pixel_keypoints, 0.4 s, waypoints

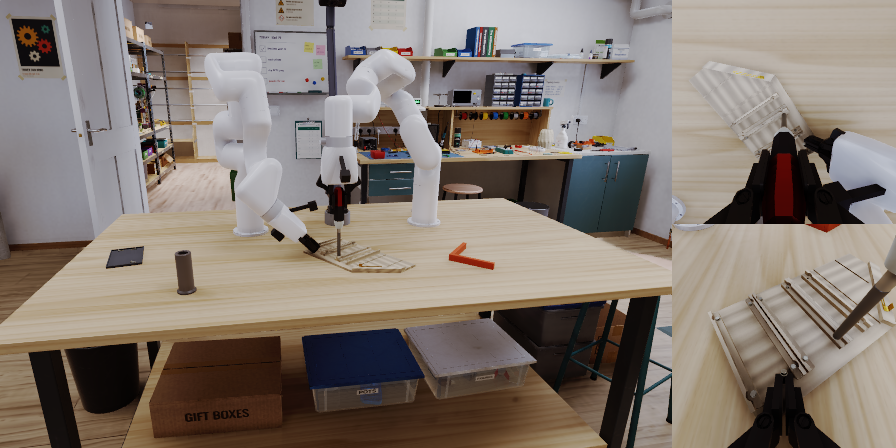R -77 63 1320, 70 64 33, 18 29 -94, 3. L 8 -72 1222, 1 96 29, -98 6 -17, 28. Camera 1245, 0 -96 -30

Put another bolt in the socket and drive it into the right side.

R442490493473521496474526489 L490359486487423489493422485
